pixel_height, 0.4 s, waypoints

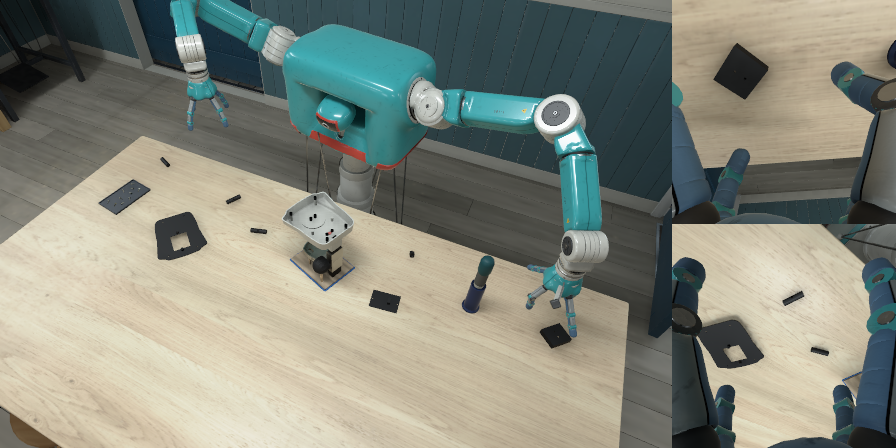R -401 779 1168, 0 100 1, 80 0 -60, 126, tips 0 -73 123, 72 0 123, 0 72 123, -72 0 123. L 510 940 596, 0 100 1, -98 0 -22, 88, tips 0 51 123, 97 0 108, 0 -51 123, -97 0 108. Base. Camera 1079, -1 74 67, 100 1 0

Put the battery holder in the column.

R208115300t500500500i500500500m500500500r500500500 L564318079499488500501t500500500i499500500m500500500r501500500
